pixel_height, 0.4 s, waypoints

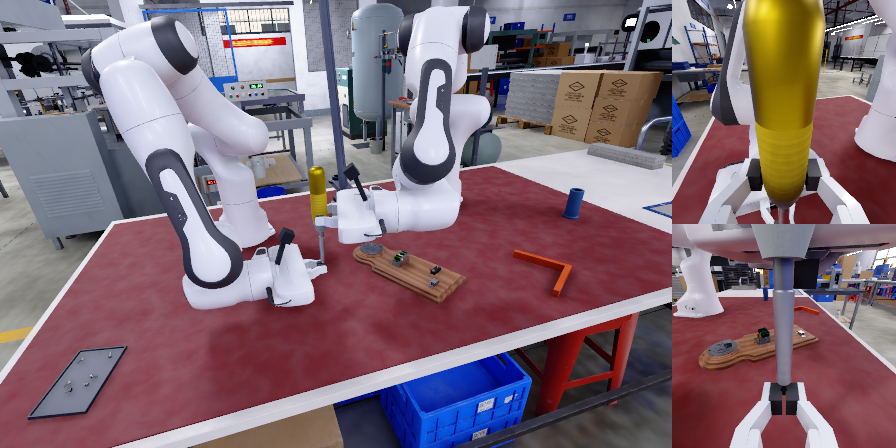R -60 424 648, 96 0 27, 27 0 -96, 3. L -48 298 651, -100 -1 -2, -2 1 100, 34. Camera 519, -2 44 90, 100 6 0

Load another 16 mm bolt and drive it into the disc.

R319265095500500500503 L321217215500500500466
